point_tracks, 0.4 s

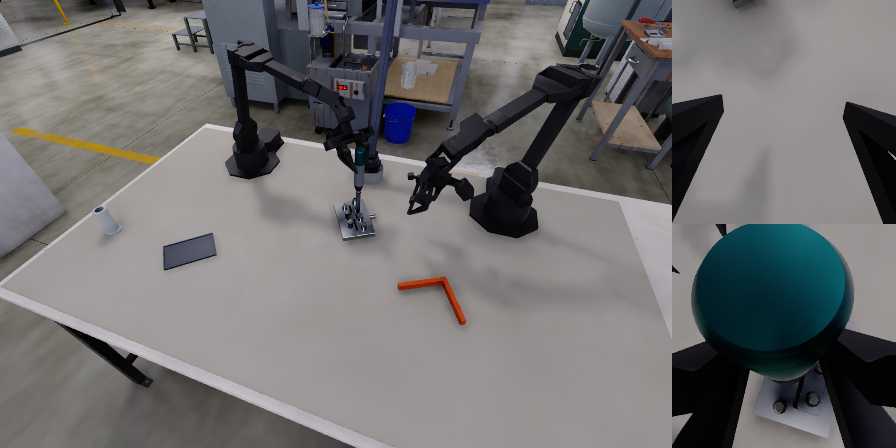R 69 -161 930, 35 93 11, -87 36 -34, 31. L 224 -56 932, -28 60 75, 34 -67 67, 66. Camera 738, -2 -71 -71
0: (344.7, 127.4, 0.918)
1: (366.2, 164.8, 0.939)
2: (351.5, 170.0, 0.922)
10: (433.4, 173.9, 0.843)
11: (414.8, 194.6, 0.961)
12: (409.6, 213.2, 0.904)

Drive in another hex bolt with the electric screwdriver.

0: (344.7, 127.9, 0.919)
1: (365.5, 165.4, 0.939)
2: (352.2, 170.2, 0.924)
